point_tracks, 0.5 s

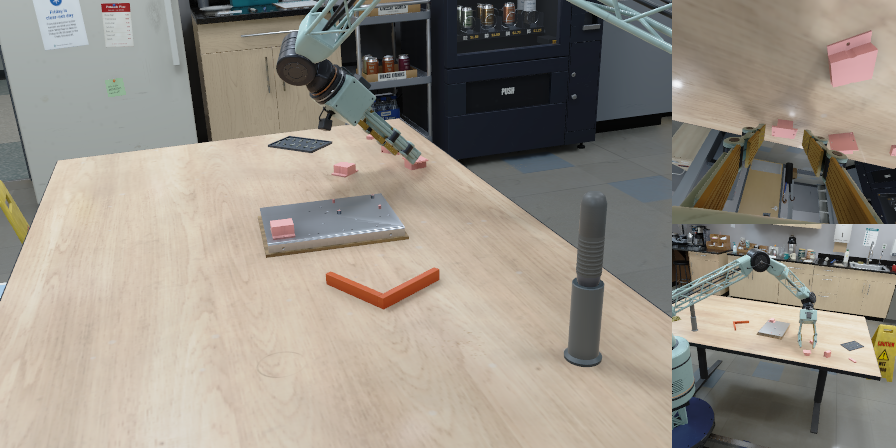R 152 -176 1720, 68 50 53, -42 -32 85, 74. Base. Camera 550, -6 -92 -38
0: (366.2, 118.0, 1.656)
1: (410.3, 152.5, 1.680)
2: (390.3, 143.2, 1.760)
base: (0.000, 0.000, 0.000)

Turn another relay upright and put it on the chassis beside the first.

0: (373.0, 124.2, 1.669)
1: (415.8, 158.0, 1.696)
2: (397.2, 149.2, 1.769)
